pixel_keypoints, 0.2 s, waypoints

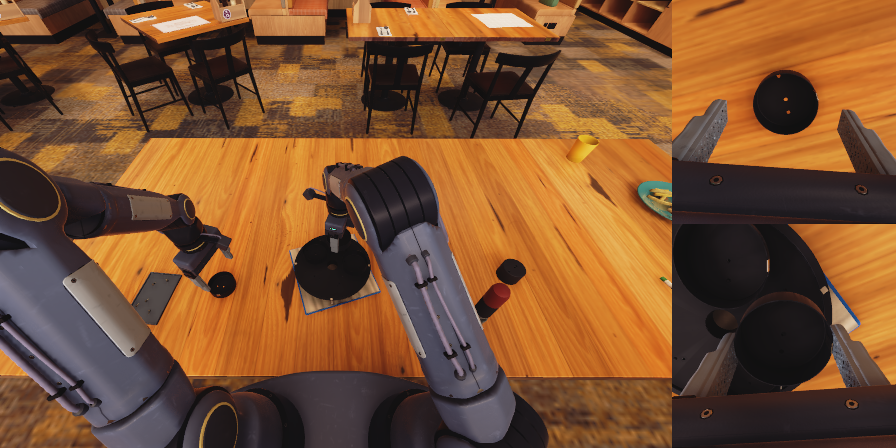R 9 39 804, -1 63 77, 30 -74 61, 73. L -311 121 720, 9 65 76, -34 73 -59, 90. Base. Head 0 50. Camera 728, 0 -64 -77

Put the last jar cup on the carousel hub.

R503477500498535504507503496 L361532516364597517392548514 B500500500
